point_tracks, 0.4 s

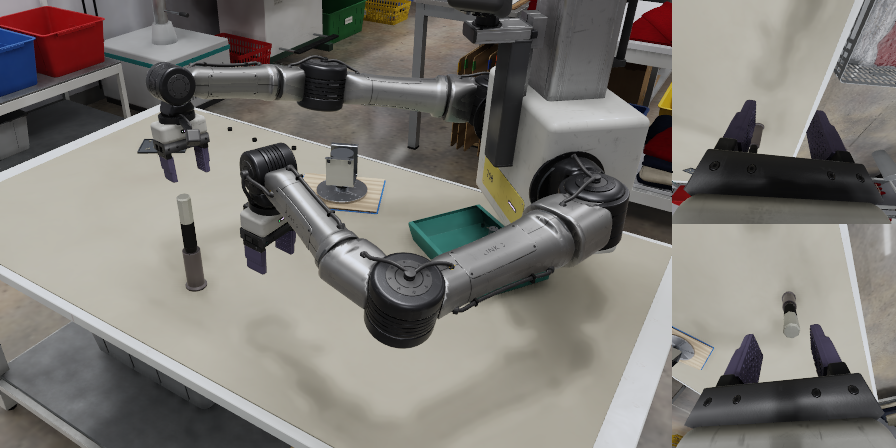R -296 -109 1301, 8 89 44, -78 33 -53, 60. L -115 54 1155, -3 83 56, -60 43 -68, 64. Base. Camera 899, -1 -85 -53
0: (174.8, 110.0, 1.248)
1: (203.9, 162.8, 1.322)
2: (167.6, 174.3, 1.280)
10: (268.3, 195.4, 1.088)
11: (253.9, 264.7, 1.127)
12: (285.4, 242.6, 1.184)
base: (0.000, 0.000, 0.000)

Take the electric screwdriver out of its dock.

0: (170.0, 118.7, 1.258)
1: (199.5, 171.0, 1.331)
2: (162.0, 181.8, 1.293)
10: (268.7, 195.4, 1.088)
11: (254.3, 264.7, 1.127)
12: (285.8, 242.5, 1.184)
